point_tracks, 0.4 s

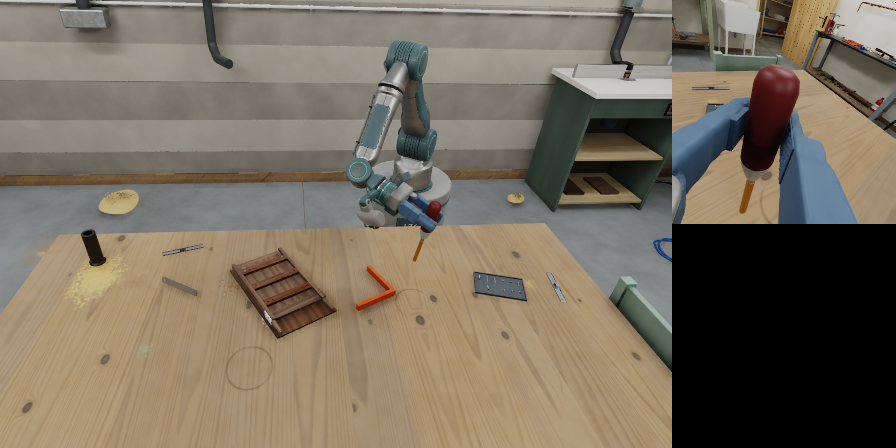R 260 2 1186, 77 59 -26, -58 45 -68, 32. Base. Camera 1654, 3 -82 -56
0: (395.4, 198.3, 1.217)
1: (435.2, 219.4, 1.204)
2: (426.9, 228.1, 1.168)
base: (0.000, 0.000, 0.000)

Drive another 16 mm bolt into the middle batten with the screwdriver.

0: (426.8, 205.4, 1.212)
1: (468.0, 219.3, 1.218)
2: (466.7, 227.6, 1.185)
